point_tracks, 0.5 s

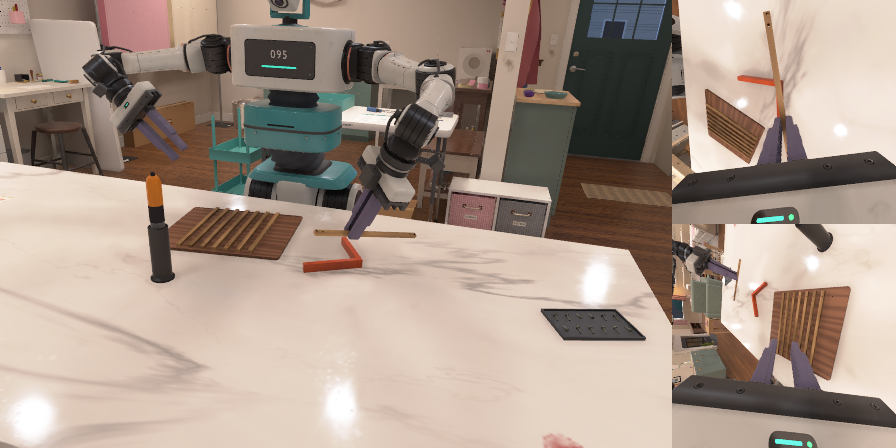R -386 -179 1224, 68 72 9, -70 61 38, 26. L 35 12 1013, -39 70 60, 36 72 -60, 9. Base. Camera 495, 4 -93 -37
0: (140.9, 113.0, 1.213)
1: (181.9, 143.3, 1.215)
2: (171.1, 155.8, 1.233)
10: (379.2, 185.0, 0.941)
11: (355.3, 234.4, 1.004)
12: (349.9, 224.1, 1.021)
base: (0.000, 0.000, 0.000)

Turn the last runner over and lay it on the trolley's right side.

0: (166.6, 129.9, 1.190)
1: (213.1, 134.1, 1.159)
2: (210.9, 153.0, 1.177)
10: (343.7, 170.8, 0.979)
11: (303.7, 199.3, 1.050)
12: (300.8, 190.5, 1.054)
